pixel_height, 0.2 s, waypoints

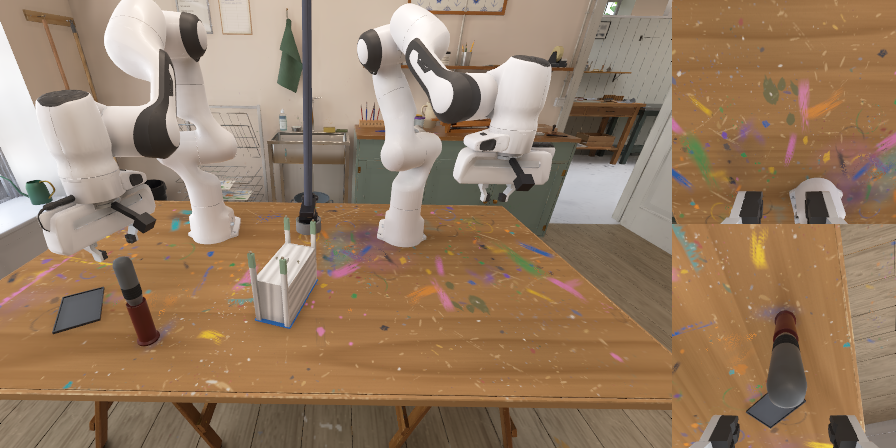R -440 333 546, 0 100 0, -28 0 -96, 58. L 372 268 678, 0 100 0, -100 0 0, 27. Camera 591, 1 45 89, 100 -1 0

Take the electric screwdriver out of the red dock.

R115244258 L476200308505496500500
